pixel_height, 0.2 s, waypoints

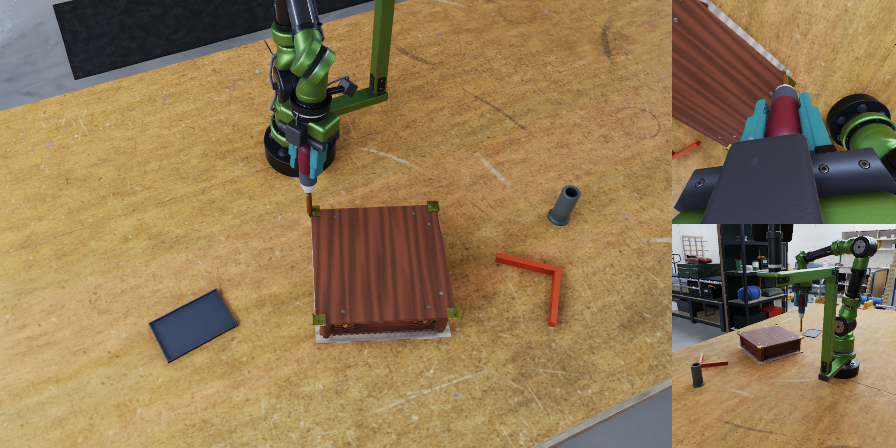R -45 837 730, -7 99 -9, -81 0 59, 33. Camera 1097, 1 81 58, 100 -1 0

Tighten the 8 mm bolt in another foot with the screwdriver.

R306163261500500500490
